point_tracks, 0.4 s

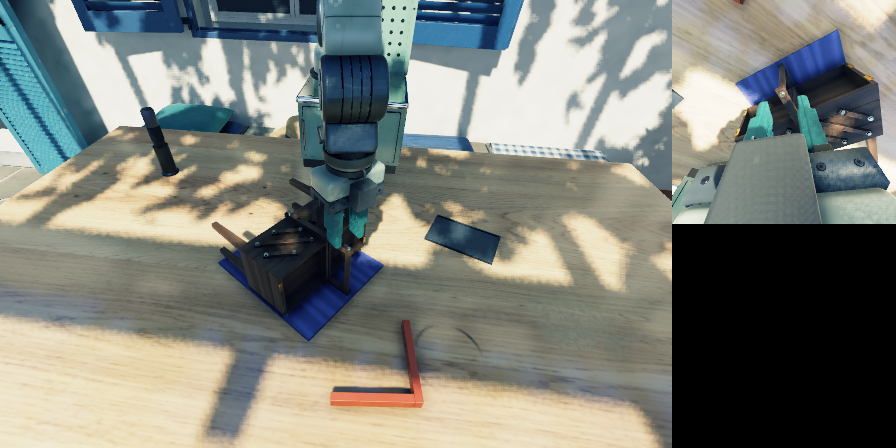R 15 14 510, -1 75 66, -84 35 -42, 33. Camera 502, 1 -75 -66
0: (347.5, 166.8, 0.431)
1: (357.8, 225.7, 0.521)
2: (330.7, 237.8, 0.499)

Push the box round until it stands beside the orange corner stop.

0: (322.9, 149.7, 0.463)
1: (340.2, 204.6, 0.560)
2: (306.0, 222.4, 0.523)
